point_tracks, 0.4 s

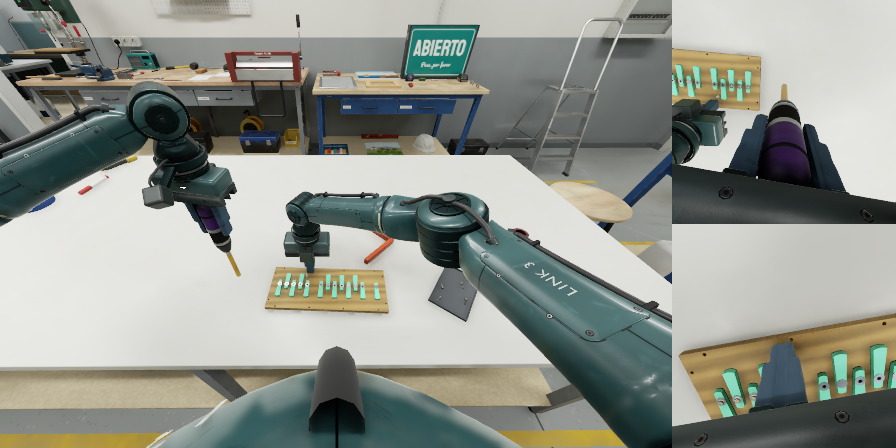R -71 122 648, 0 75 67, 100 0 0, 0. L -230 5 445, 0 73 69, -98 -12 13, 32. Base. Head 0 42. Camera 555, 0 -74 -67
0: (305.9, 236.4, 0.568)
1: (305.9, 266.8, 0.648)
2: (313.1, 266.7, 0.648)
10: (188.0, 170.6, 0.363)
11: (202.7, 224.0, 0.449)
12: (227.7, 227.4, 0.442)
base: (0.000, 0.000, 0.000)
head: (0.003, 0.733)

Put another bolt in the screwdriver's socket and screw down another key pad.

0: (306.6, 234.8, 0.570)
1: (306.5, 265.2, 0.650)
2: (313.7, 265.2, 0.650)
10: (187.5, 170.0, 0.362)
11: (210.1, 224.7, 0.446)
12: (219.7, 225.9, 0.443)
